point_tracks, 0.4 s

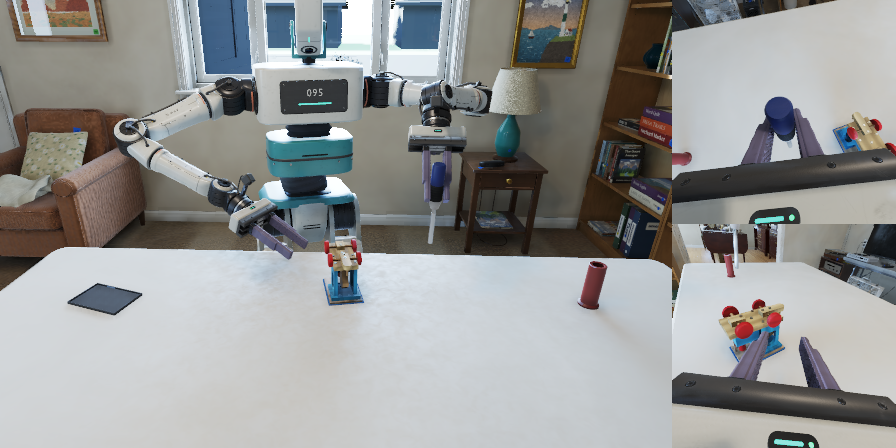R -101 59 1141, 79 55 -29, -54 38 -75, 52. L 229 -63 1039, -6 96 -27, -100 -4 7, 30. Base. Camera 642, 0 -91 -40
0: (258.8, 220.6, 1.176)
1: (302.8, 240.9, 1.168)
2: (285.4, 252.9, 1.114)
10: (435.6, 146.9, 1.072)
11: (424.6, 194.9, 1.041)
12: (447.1, 195.6, 1.038)
base: (0.000, 0.000, 0.000)

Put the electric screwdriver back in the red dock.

0: (240.6, 233.4, 1.147)
1: (284.8, 258.0, 1.144)
2: (261.0, 273.1, 1.085)
10: (470.4, 145.5, 1.064)
11: (474.3, 194.5, 1.031)
12: (483.0, 194.1, 1.033)
